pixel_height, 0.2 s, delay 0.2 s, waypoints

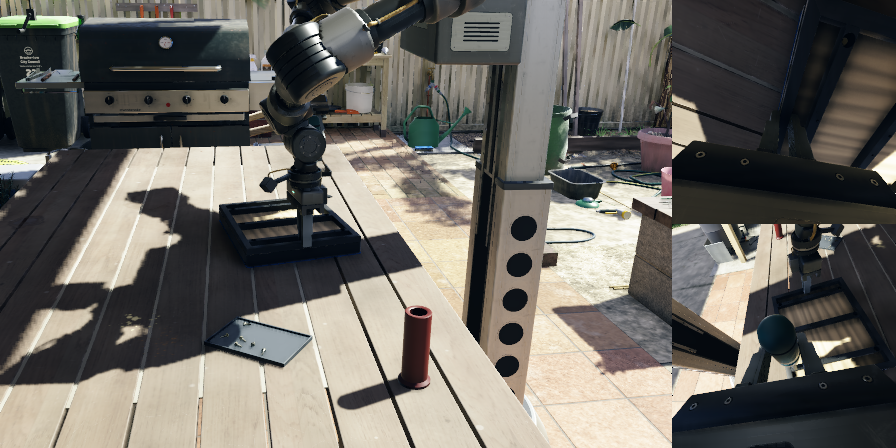R -51 341 1546, 23 62 -75, -96 0 -30, 36. L -58 497 1273, 0 100 0, -35 0 94, 13. Base. Camera 543, 1 34 94, 100 -2 0

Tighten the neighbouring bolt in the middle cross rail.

R312138200500500500464 L304237048499501501487 B500500499
